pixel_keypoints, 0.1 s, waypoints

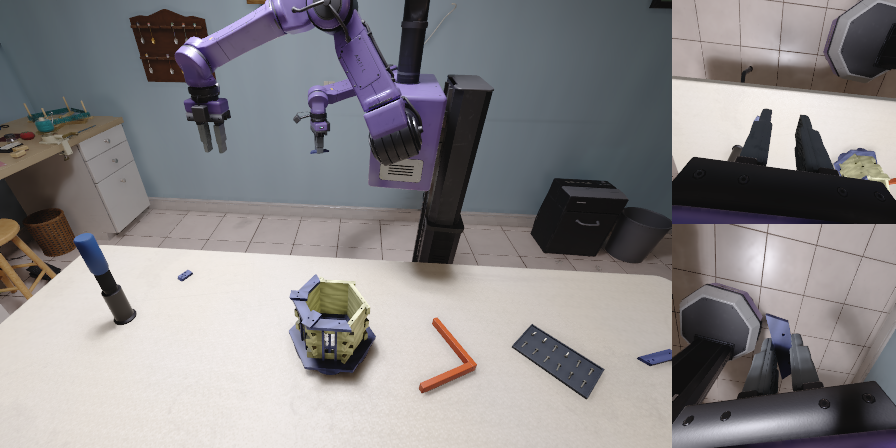R -72 -319 1368, -1 83 56, -30 -53 79, 19. L -323 -206 857, -1 83 55, 99 9 -12, 30. Base. Camera 620, 1 -83 -56

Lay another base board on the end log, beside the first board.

R478346491479390497478388486 L369317475 B500500532
